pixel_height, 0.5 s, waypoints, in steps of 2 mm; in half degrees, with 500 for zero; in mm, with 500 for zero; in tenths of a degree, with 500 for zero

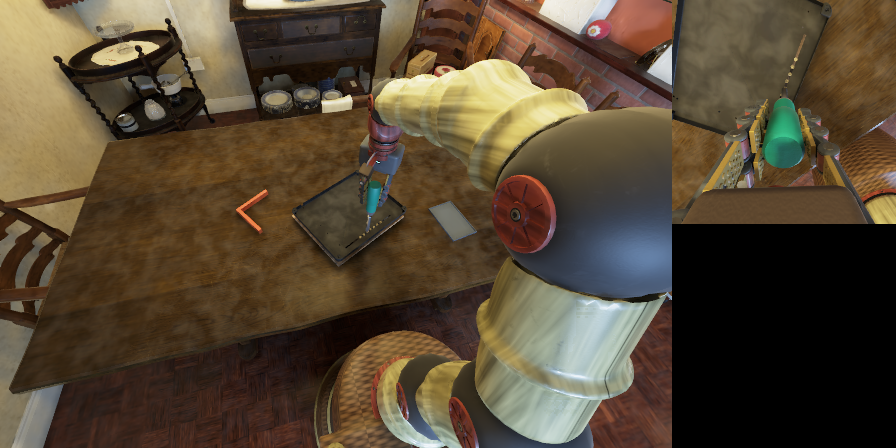R 103 565 487, 0 100 1, 89 1 -46, 34. Base. Camera 1532, 0 82 57, 100 0 0

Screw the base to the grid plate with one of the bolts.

R372198480500500500466 B500500500
